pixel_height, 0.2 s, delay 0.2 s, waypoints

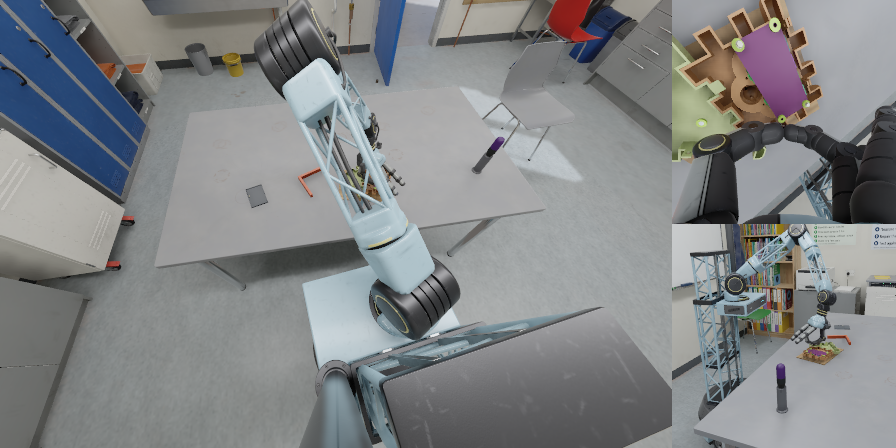R 175 809 654, 27 94 -20, 79 -33 -52, 0, tips 0 -12 158, 30 119 162, 0 9 160, -30 115 164. Base. Camera 875, 0 88 48, 100 0 0

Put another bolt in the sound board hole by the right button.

R374184061500502498500t500502500i500500500m500497499r500500500 B500500500
